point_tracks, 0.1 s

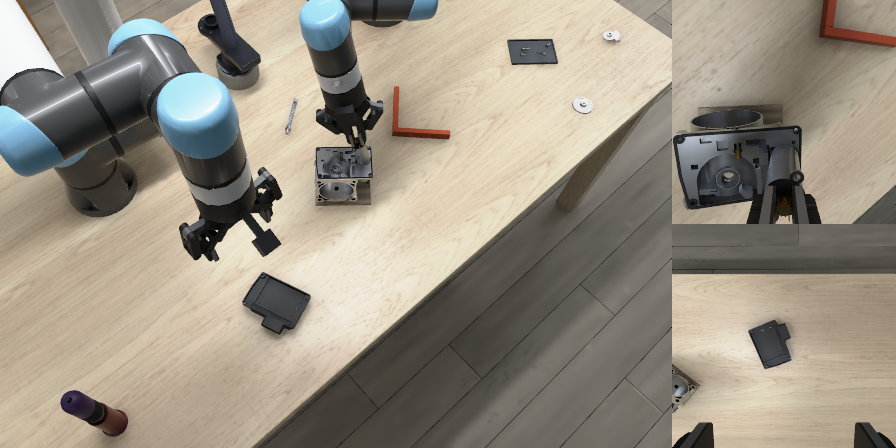R -137 13 856, 1 45 89, -75 59 -29, 85. L 38 -174 1181, 21 52 83, 98 -11 -18, 11. Camera 1163, 0 -46 -89
0: (223.0, 189.6, 0.749)
1: (267.0, 210.5, 0.871)
2: (207.0, 254.8, 0.841)
10: (342.5, 89.7, 1.082)
11: (362.4, 132.2, 1.179)
12: (347.0, 134.3, 1.184)

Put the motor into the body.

0: (223.1, 189.6, 0.749)
1: (267.1, 210.4, 0.871)
2: (207.1, 254.8, 0.841)
10: (345.8, 89.0, 1.080)
11: (360.4, 132.3, 1.179)
12: (350.2, 133.5, 1.182)
